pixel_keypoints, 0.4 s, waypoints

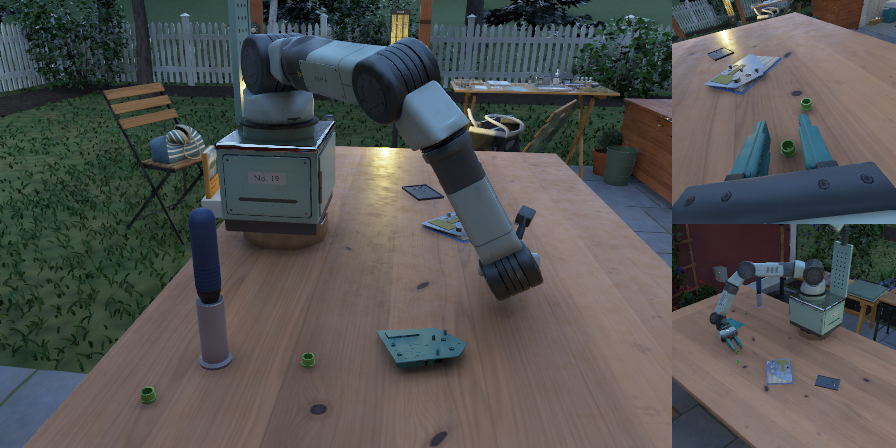R 324 69 997, 29 0 96, 95 12 -29, 36. Camera 1241, 0 -93 -38

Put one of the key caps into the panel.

R675514507655545499685551499
